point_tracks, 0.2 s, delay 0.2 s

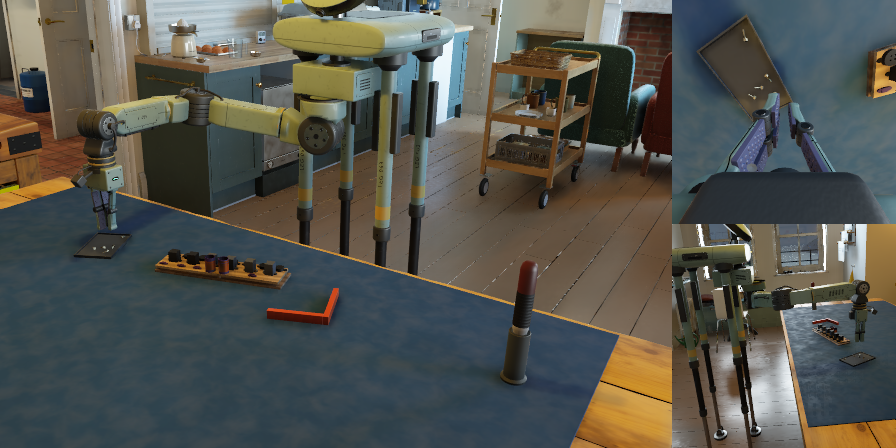R -565 -5 1641, -2 93 37, 85 21 -49, 11. Base. Camera 707, 2 -93 -37
0: (102.4, 174.8, 1.597)
1: (103.5, 219.7, 1.648)
2: (112.1, 222.3, 1.633)
base: (0.000, 0.000, 0.000)

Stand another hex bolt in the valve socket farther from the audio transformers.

0: (96.4, 187.7, 1.612)
1: (98.6, 231.4, 1.666)
2: (104.8, 234.9, 1.646)
